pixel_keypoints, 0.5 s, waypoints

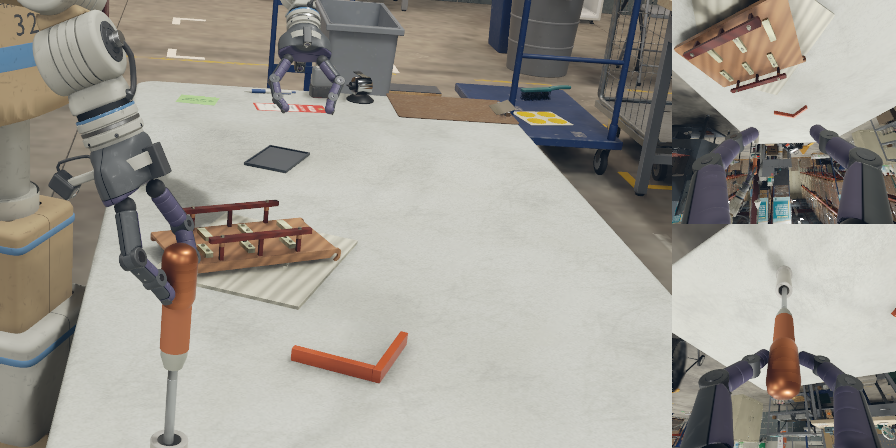R -157 55 1080, 35 91 20, 33 -32 89, 29, tips 0 -23 145, 0 22 145. L -49 -200 1861, 5 92 -39, 98 2 18, 60, tips 0 38 146, 0 -38 147. Base. Camera 739, 9 -93 -36

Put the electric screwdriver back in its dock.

R291477515329652521345632508t500522491i500468485 L468231500493323500447320500t500500500i500500500 B500500500
